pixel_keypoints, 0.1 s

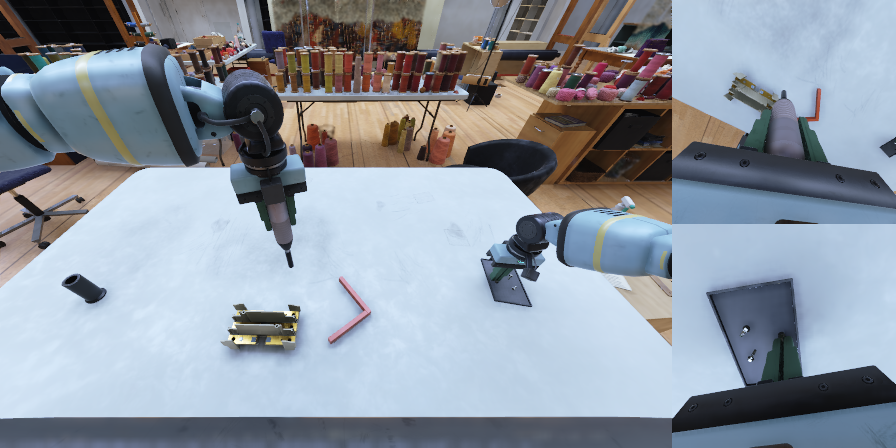R 482 157 673, 0 71 71, -99 -7 7, 3. L -109 -7 437, 0 71 71, 95 -23 23, 36. Base. Head 0 45. Camera 603, 0 -71 -71

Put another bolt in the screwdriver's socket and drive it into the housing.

R681540502660578502655577501 L431411498449491489438494508 B500500500 E500500
